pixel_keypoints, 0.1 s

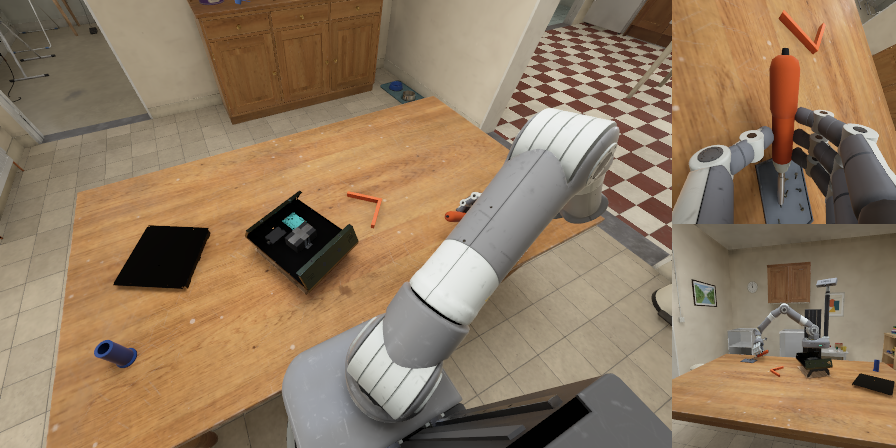R 431 -25 900, -56 10 82, -3 -99 10, 22, tips 0 -25 175, 30 21 177, 0 21 178, -30 21 178. Base. Camera 774, 0 -62 -79

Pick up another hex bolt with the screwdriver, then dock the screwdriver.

R672478503634492504633479502t500522491i500489495m500486494r500487496 B500500500
